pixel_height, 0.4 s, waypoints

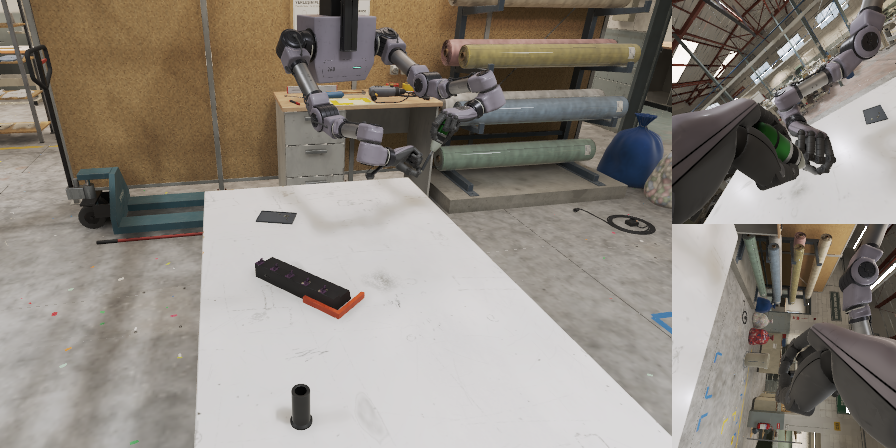R 308 564 1521, 84 51 -17, 32 -24 92, 0, tips 15 40 108, 21 51 109, 5 44 66, -12 42 59, -27 39 54. L 358 446 1548, -44 88 -17, 81 47 35, 29, tips 15 -24 124, 22 -68 125, 5 -67 125, -12 -43 56, -28 -40 51. Base. Camera 831, 1 45 89, 100 -2 0

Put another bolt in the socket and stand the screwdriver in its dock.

R422171269500500500501t502503499i500496498m500500500r500500500l500500500 L438136386500500500486t503469489i500514496m499515494r500500500l500500500
